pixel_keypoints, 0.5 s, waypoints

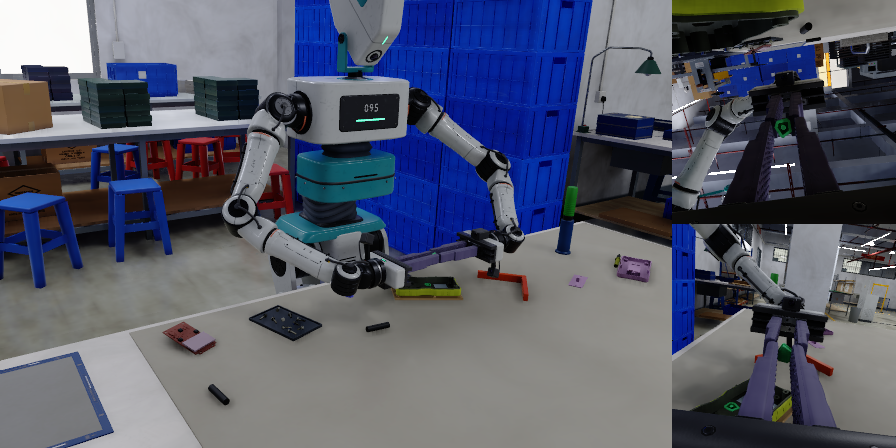R 236 85 1450, 83 -16 54, 56 27 -78, 14. L 258 79 1461, -85 14 -50, 52 27 -81, 23. Base. Camera 1401, 3 -95 -31

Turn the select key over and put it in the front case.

R556563500589547498596551502 L635533500605548502596542498 B500500500
